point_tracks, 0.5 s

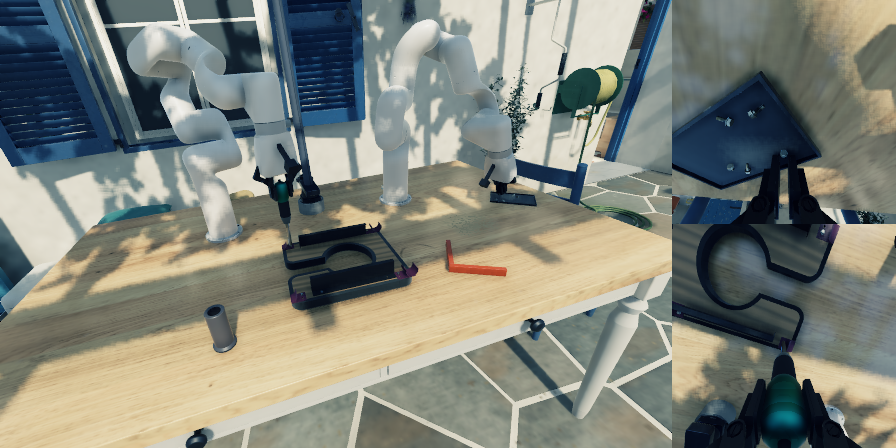R -148 -93 811, 8 89 46, -84 30 -45, 36. L 632 -140 1150, 36 73 58, -53 -35 77, 8. Camera 487, -8 -89 -46
0: (272.5, 143.6, 0.756)
1: (289.6, 185.8, 0.823)
2: (270.4, 191.1, 0.798)
10: (499.0, 159.6, 1.080)
11: (496.9, 185.4, 1.161)
12: (503.9, 187.3, 1.139)

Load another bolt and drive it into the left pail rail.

0: (272.8, 144.8, 0.757)
1: (283.8, 188.5, 0.817)
2: (277.0, 190.4, 0.807)
10: (499.2, 160.0, 1.081)
11: (497.0, 185.7, 1.162)
12: (504.2, 187.7, 1.140)
